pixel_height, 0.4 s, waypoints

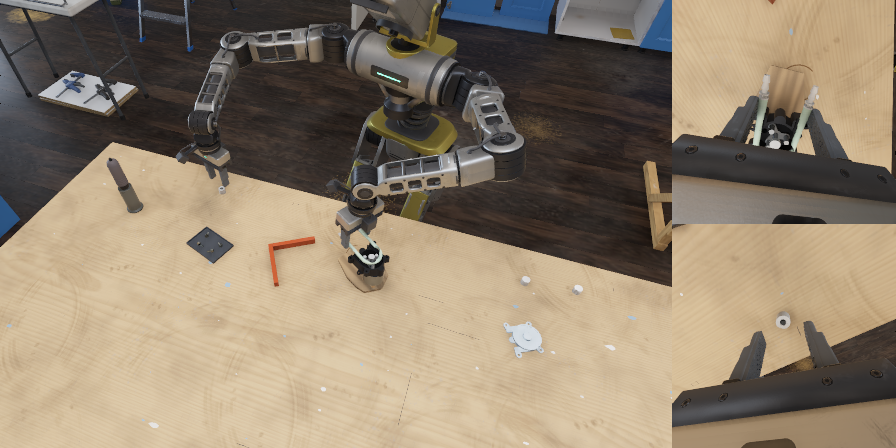R -364 943 982, 1 100 0, -80 0 60, 48. L 46 883 706, -6 100 8, 79 0 62, 61. Base. Camera 1002, 0 76 65, 100 1 0

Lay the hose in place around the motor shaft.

R218177060500501501500 L355237113500500500492 B500500500
